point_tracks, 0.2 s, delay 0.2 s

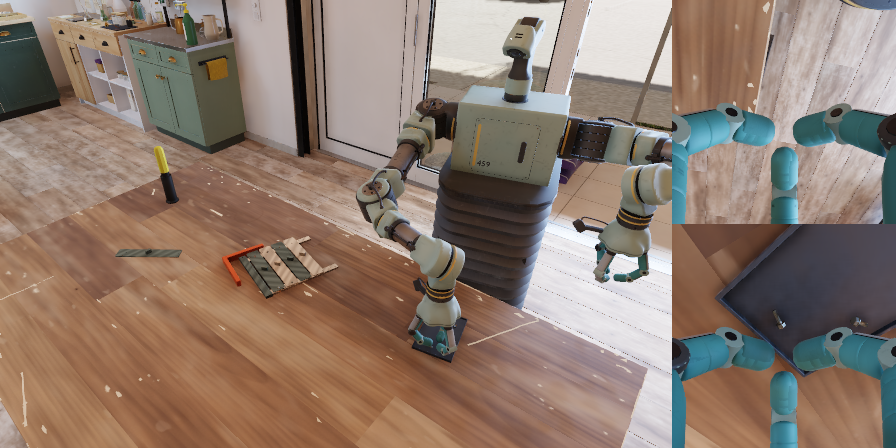R 234 283 1031, 6 87 49, 99 2 -15, 15, tips 0 -16 132, 13 8 132, -14 8 132. L 611 121 992, 2 83 56, -3 -56 83, 15, tips 0 15 132, 13 -8 133, -14 -8 133. Base. Camera 844, -3 -83 -56
0: (438.0, 304.1, 0.973)
1: (427.5, 343.8, 1.034)
2: (442.8, 344.7, 1.029)
3: (0.000, -0.016, 0.132)
4: (0.013, 0.008, 0.132)
5: (-0.014, 0.008, 0.132)
10: (625.9, 233.1, 0.925)
11: (603.1, 271.8, 1.007)
12: (611.6, 282.0, 0.978)
13: (0.000, 0.015, 0.132)
14: (0.013, -0.008, 0.133)
15: (-0.014, -0.008, 0.133)
base: (0.000, 0.000, 0.000)

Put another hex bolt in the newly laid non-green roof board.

0: (436.6, 307.5, 0.978)
1: (425.7, 346.7, 1.040)
2: (441.1, 347.9, 1.034)
5: (-0.014, 0.008, 0.133)
10: (625.9, 233.0, 0.925)
11: (603.1, 271.6, 1.007)
12: (611.6, 281.9, 0.978)
